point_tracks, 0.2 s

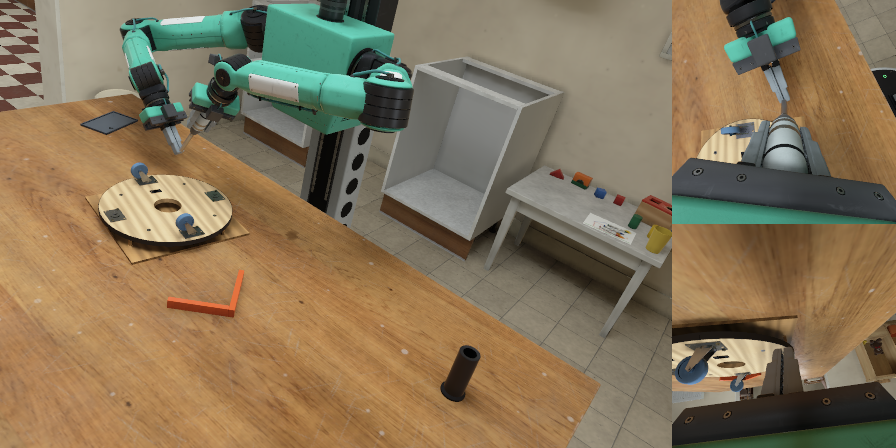R -429 -203 1457, 39 92 4, 63 -31 71, 1. L -346 -251 1356, -56 43 70, 82 16 55, 35. Base. Camera 752, 19 -83 -52
0: (158.8, 107.2, 1.452)
1: (173.7, 149.0, 1.449)
2: (180.2, 147.4, 1.464)
10: (217.7, 95.0, 1.272)
11: (208.5, 126.3, 1.372)
12: (187.7, 120.5, 1.341)
base: (0.000, 0.000, 0.000)

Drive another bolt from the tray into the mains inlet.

0: (159.0, 106.8, 1.451)
1: (174.1, 148.5, 1.449)
2: (180.3, 146.9, 1.463)
10: (217.7, 95.2, 1.273)
11: (201.9, 124.5, 1.363)
12: (194.3, 122.8, 1.352)
